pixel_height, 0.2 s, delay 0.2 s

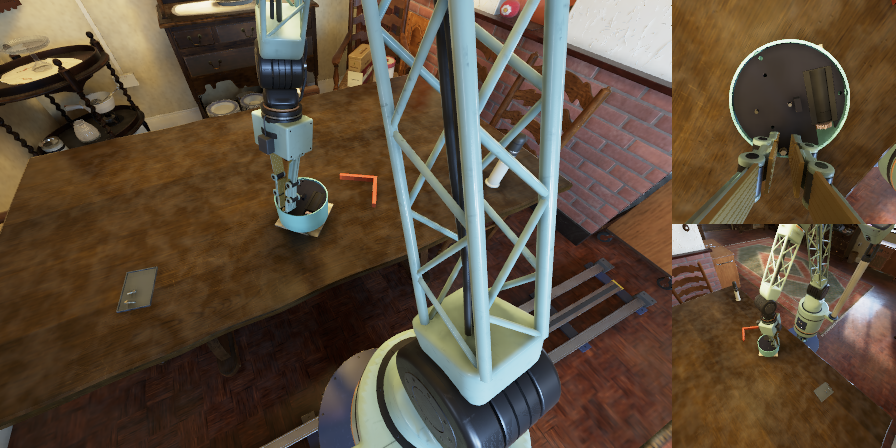R -139 559 516, -8 98 -17, 77 -5 -64, 17. Base. Camera 670, 0 79 61, 100 0 0

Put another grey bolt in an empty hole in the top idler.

R284192142
